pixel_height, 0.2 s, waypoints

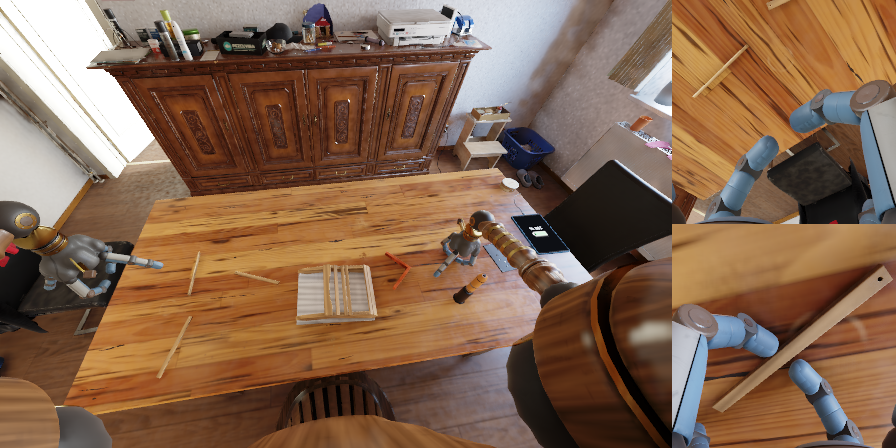R 557 986 563, 0 100 0, 65 0 -76, 22, tips 0 -21 163, 146 0 157, 0 21 162, -146 0 158. L -688 670 313, 0 100 0, 23 0 -97, 22, tips 0 21 163, 146 0 157, 0 -21 163, -146 0 157. Base. Camera 989, 0 79 61, 100 0 0

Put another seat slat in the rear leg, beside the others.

R452257003500500500494t500504500m500497500r500500500 L109277318500500500501t500500500i500500501m500499500r499500500 B500500500
